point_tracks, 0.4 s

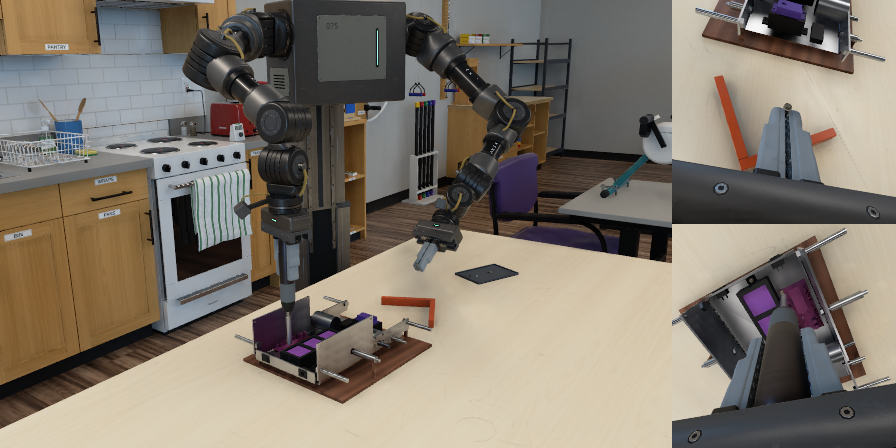R -95 92 1244, 2 96 26, -59 -20 78, 30. L 203 99 1541, -50 75 -43, -77 -16 62, 2. Base. Camera 602, -2 -97 -26
0: (284.1, 210.2, 1.212)
1: (293.3, 273.5, 1.224)
2: (279.6, 266.8, 1.263)
10: (440.7, 226.8, 1.593)
11: (415.3, 263.2, 1.548)
12: (422.9, 265.0, 1.535)
base: (0.000, 0.000, 0.000)

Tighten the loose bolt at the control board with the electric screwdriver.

0: (282.6, 213.9, 1.211)
1: (287.6, 275.2, 1.234)
2: (282.1, 272.5, 1.250)
10: (440.7, 226.6, 1.594)
11: (415.5, 263.0, 1.548)
12: (422.7, 264.7, 1.535)
base: (0.000, 0.000, 0.001)
